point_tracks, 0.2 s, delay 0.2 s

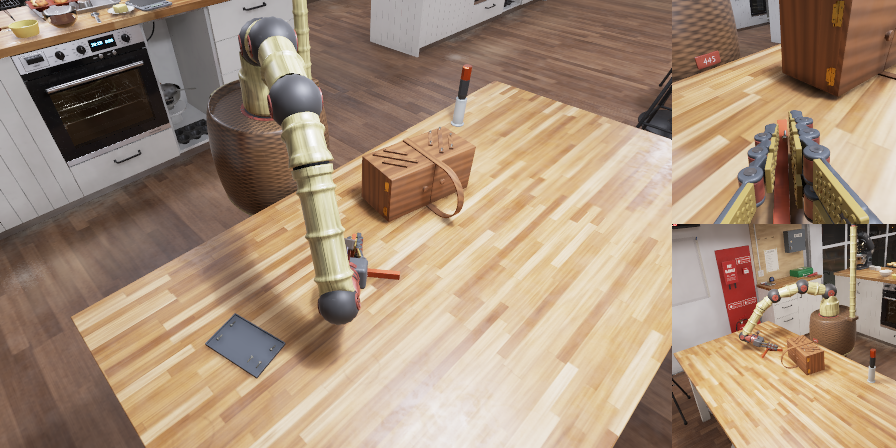R 45 49 1123, 14 -40 90, 99 7 -12, 10. Base. Camera 1587, -2 -74 -67
0: (347.2, 264.8, 1.014)
1: (346.8, 241.5, 1.125)
2: (358.5, 242.5, 1.121)
base: (0.000, 0.000, 0.000)

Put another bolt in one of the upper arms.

0: (347.2, 267.1, 1.018)
1: (346.7, 241.9, 1.126)
2: (358.4, 242.8, 1.123)
